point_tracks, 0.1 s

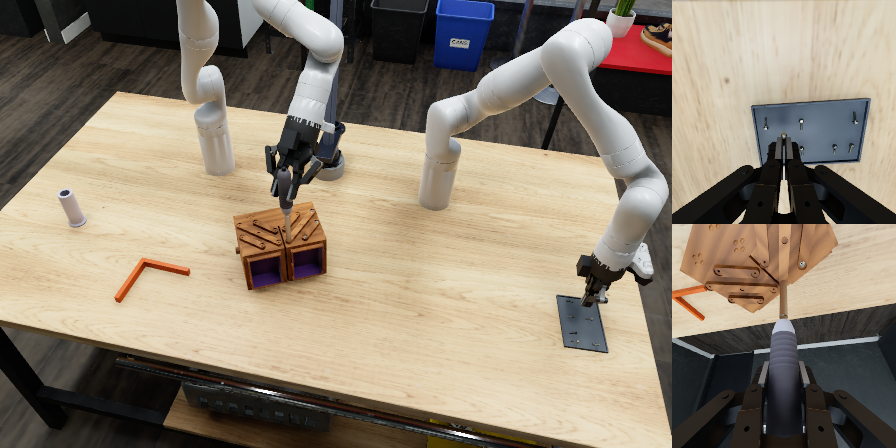R -108 -77 1134, -29 95 11, 90 31 -31, 29. L 588 172 1243, -1 71 70, -23 68 -70, 2. Camera 1046, 1 -71 -70
0: (299.9, 132.0, 1.121)
1: (274.0, 183.6, 1.141)
2: (293.9, 190.2, 1.126)
10: (606.9, 262.7, 1.159)
11: (588.4, 300.5, 1.235)
12: (587.5, 293.2, 1.250)

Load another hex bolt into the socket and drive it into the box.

0: (299.7, 135.0, 1.125)
1: (280.0, 188.4, 1.143)
2: (288.1, 191.1, 1.136)
10: (605.6, 250.3, 1.132)
11: (585.5, 288.8, 1.210)
12: (586.7, 282.6, 1.223)
